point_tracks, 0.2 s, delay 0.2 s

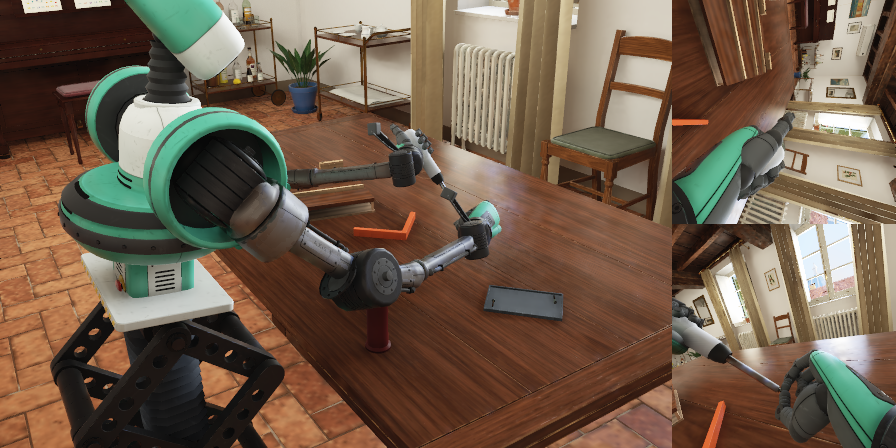R 293 -11 1505, -28 12 95, 80 -52 30, 0, tips 17 41 105, 19 53 107, 7 45 63, -10 43 56, -22 42 51. L 215 -227 1543, 64 -64 42, 36 -23 -90, 0, tips 69 -94 79, 21 -34 76, 5 -28 65, -11 -27 61, -27 -31 67. Base. Camera 706, -4 -91 -41
0: (488.7, 210.7, 1.390)
1: (459.1, 220.3, 1.502)
2: (465.5, 215.8, 1.508)
3: (0.017, 0.041, 0.105)
4: (0.019, 0.053, 0.107)
5: (0.007, 0.045, 0.063)
6: (-0.010, 0.043, 0.056)
7: (-0.022, 0.042, 0.051)
10: (395.8, 157.0, 1.492)
11: (428.5, 124.9, 1.534)
12: (424.4, 128.0, 1.552)
13: (0.069, -0.094, 0.079)
14: (0.021, -0.034, 0.076)
15: (0.005, -0.028, 0.065)
16: (-0.011, -0.027, 0.061)
17: (-0.027, -0.031, 0.067)
base: (0.000, 0.000, 0.000)

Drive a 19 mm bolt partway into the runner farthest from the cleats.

0: (488.2, 209.6, 1.391)
1: (458.7, 219.3, 1.502)
2: (465.1, 214.8, 1.508)
3: (0.019, 0.054, 0.098)
4: (0.022, 0.039, 0.095)
5: (0.006, 0.044, 0.063)
7: (-0.022, 0.042, 0.052)
10: (396.0, 157.1, 1.491)
11: (428.5, 124.8, 1.533)
12: (424.3, 128.0, 1.551)
13: (0.064, -0.095, 0.080)
14: (0.021, -0.034, 0.070)
15: (0.005, -0.031, 0.059)
16: (-0.011, -0.028, 0.057)
17: (-0.027, -0.033, 0.064)
